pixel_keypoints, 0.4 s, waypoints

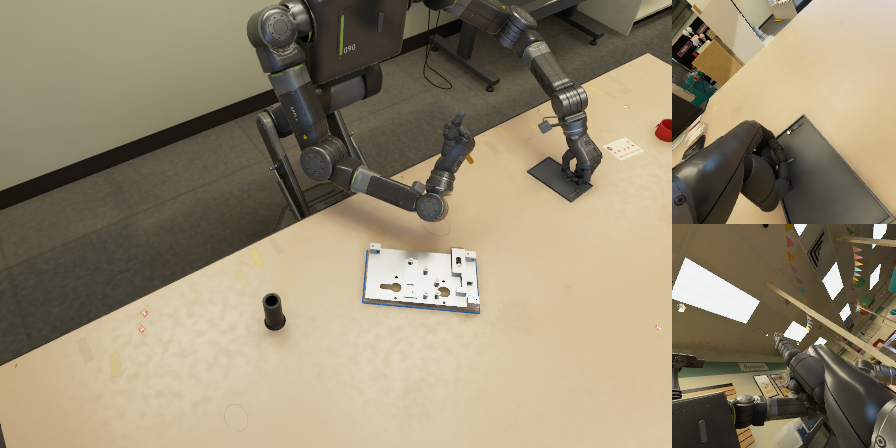R 259 -257 1255, -23 -94 27, 80 -34 -50, 0, tips 67 94 79, 21 35 72, 5 30 67, -11 26 62, -27 39 74. L 652 -120 1477, 0 64 77, -55 -64 54, 0, tips 17 -39 106, 19 -52 108, 7 -43 70, -9 -40 62, -21 -39 56. Base. Camera 1057, 0 -64 -77

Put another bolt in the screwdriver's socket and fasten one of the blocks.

R623404499605338500612333500t498501501i500500496m500503494r500502495l500500497 L748383499730429499736435499t500498499i500502499m500500499r499499499l500499499 B500500500
